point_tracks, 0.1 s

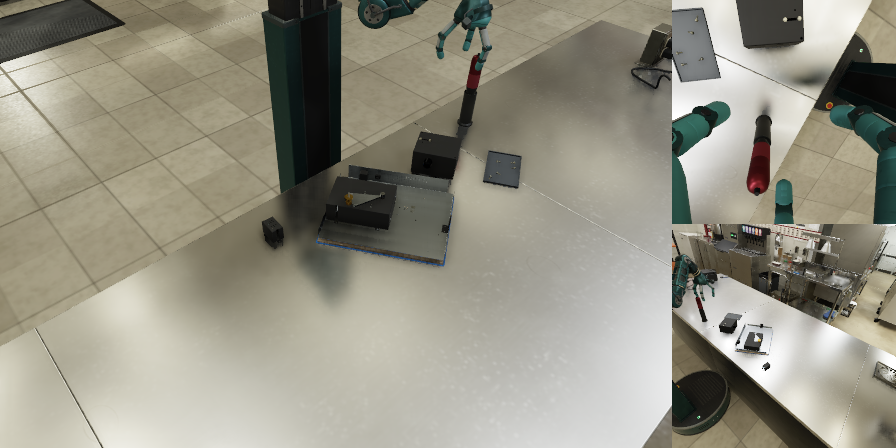R 343 -463 1433, -10 71 70, -60 -61 53, 103, tips 0 -64 153, 49 28 153, -51 30 153. Base. Camera 932, 0 -72 -69
0: (473.2, 10.0, 1.350)
1: (477.2, 63.6, 1.401)
2: (444.6, 43.9, 1.466)
3: (0.000, -0.064, 0.153)
4: (0.049, 0.028, 0.153)
5: (-0.051, 0.030, 0.153)
base: (0.000, 0.000, 0.000)

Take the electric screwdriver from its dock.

0: (481.1, 3.5, 1.376)
1: (486.4, 53.9, 1.435)
2: (454.9, 40.1, 1.485)
3: (0.000, -0.056, 0.153)
4: (0.039, 0.022, 0.153)
5: (-0.042, 0.025, 0.153)
